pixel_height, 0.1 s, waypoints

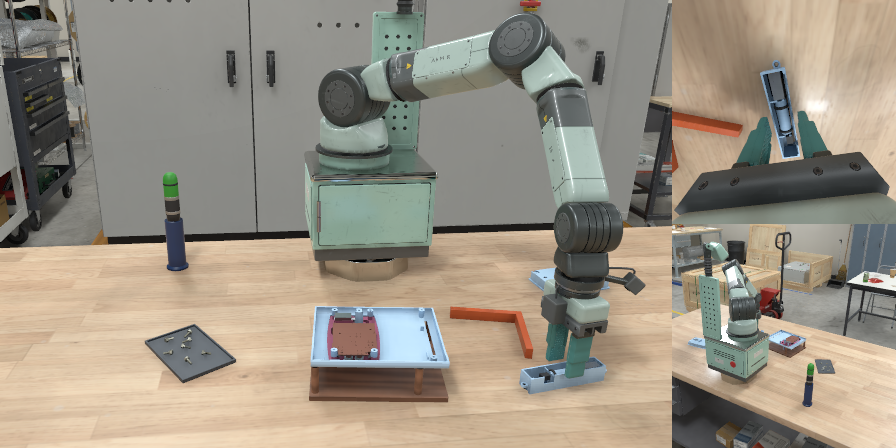R 365 533 822, 0 100 0, 28 0 -96, 39. Camera 573, 0 35 94, 100 -1 0

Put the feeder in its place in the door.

R564364033500500500500
